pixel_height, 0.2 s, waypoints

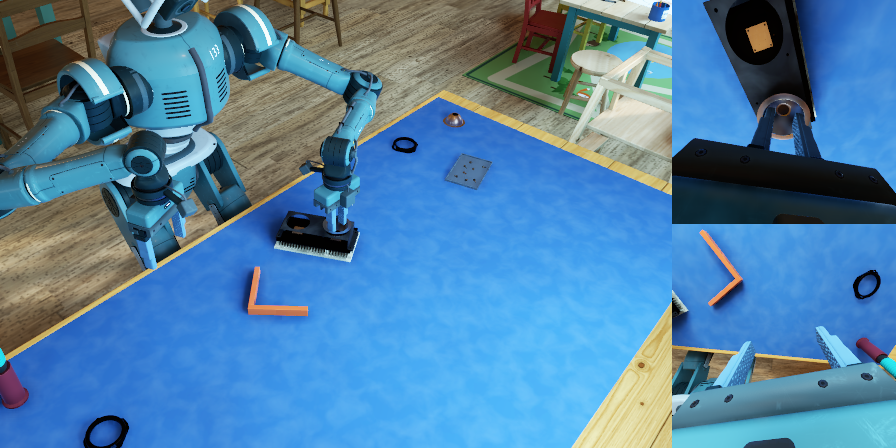R -308 801 866, 0 100 0, -38 0 -92, 85. L 18 986 1157, 1 100 1, 69 -2 73, 26. Base. Camera 1056, 1 65 76, 100 -2 0

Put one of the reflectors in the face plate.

L336222069500500500504 B500500500
